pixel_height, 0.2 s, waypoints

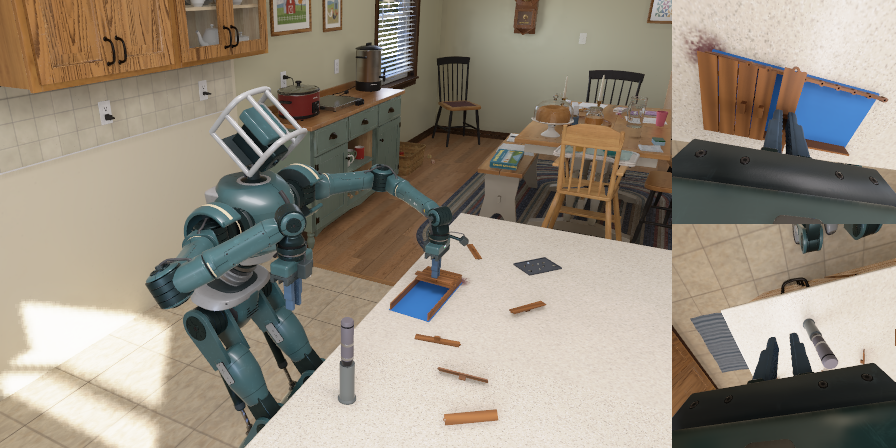R -102 686 1158, 0 100 0, 48 0 88, 17. L 334 903 1709, 0 100 0, -51 -1 -86, 7. Base. Camera 985, 0 39 92, 100 0 0

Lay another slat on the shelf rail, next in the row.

R293301298 L434273077500500500493 B500500500
